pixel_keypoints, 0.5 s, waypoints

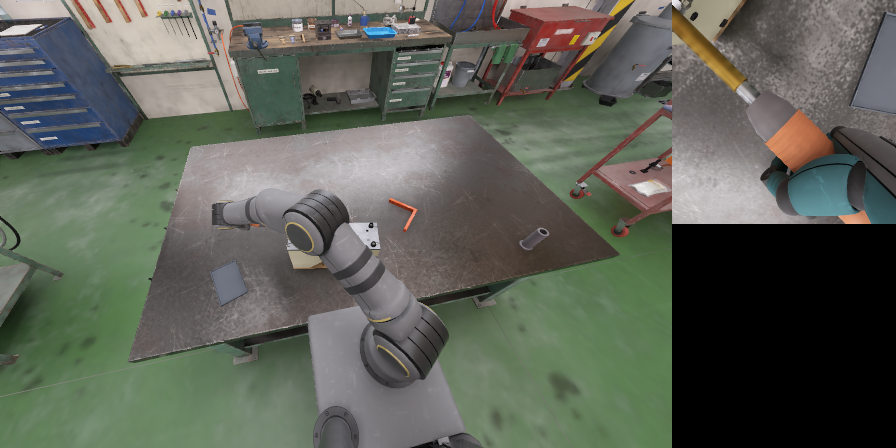R -296 -43 778, -3 -57 82, -26 80 55, 0, tips 30 55 85, 17 30 60, 4 29 59. Base. Camera 1548, 0 -59 -81

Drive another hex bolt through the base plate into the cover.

R404512507416478507415485507t498503499i502508487m501510488 B500500500
